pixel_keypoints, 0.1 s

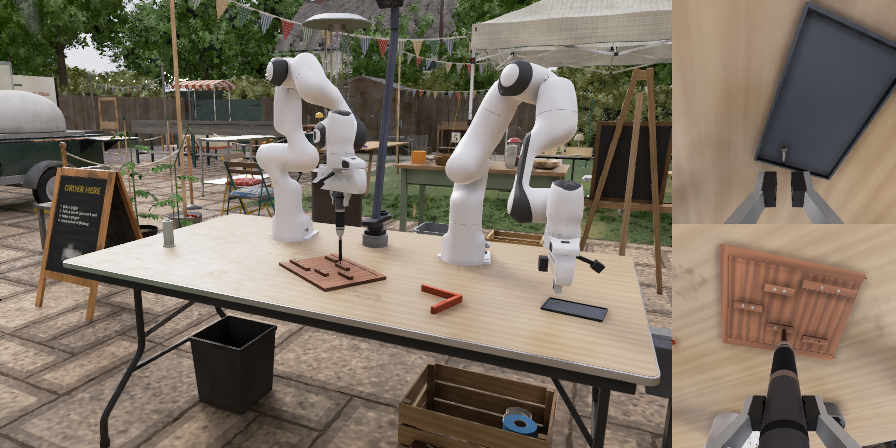R 14 -73 1646, -1 98 19, -66 -15 73, 30. L 600 171 1385, 0 98 22, -27 21 -94, 12. Camera 511, 0 -98 -21

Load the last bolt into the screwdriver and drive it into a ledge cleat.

R504415502505471508501470495 L723528500
